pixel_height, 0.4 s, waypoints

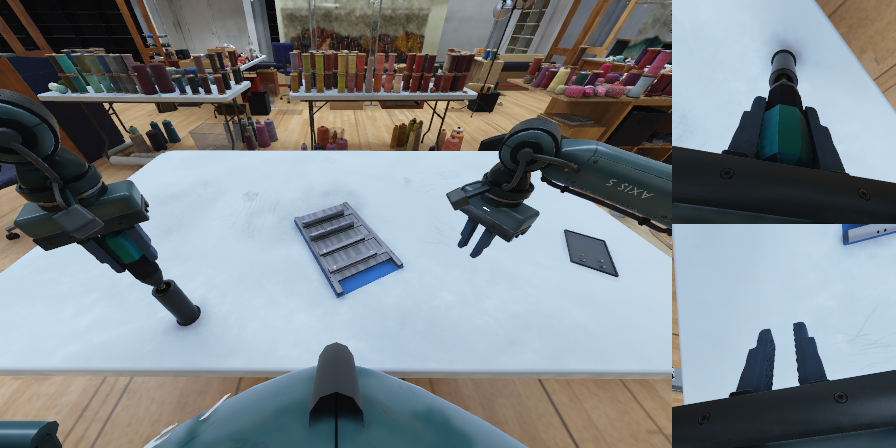R 271 336 305, 1 100 0, -46 1 89, 19. L -329 287 235, 0 100 1, -84 0 -54, 34. Base. Head 0 42. Camera 489, 0 67 74, 100 0 0

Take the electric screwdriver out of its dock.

R469246154 L102222279500500500467
